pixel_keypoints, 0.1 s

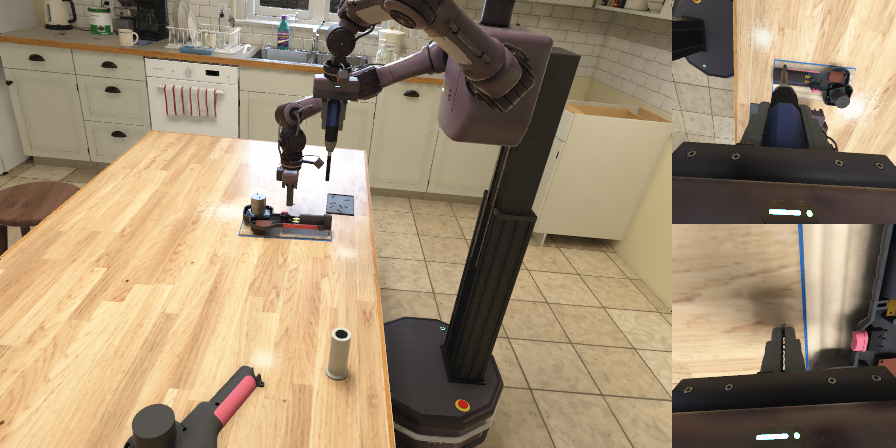R -150 -72 1511, -9 87 48, 1 49 -87, 2. L -10 -258 1209, -9 84 53, -99 -5 -10, 32. Base. Camera 725, 9 -87 -48

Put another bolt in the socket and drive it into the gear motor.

R455414500453464497453467503 L500280500491350501499351498 B500500500
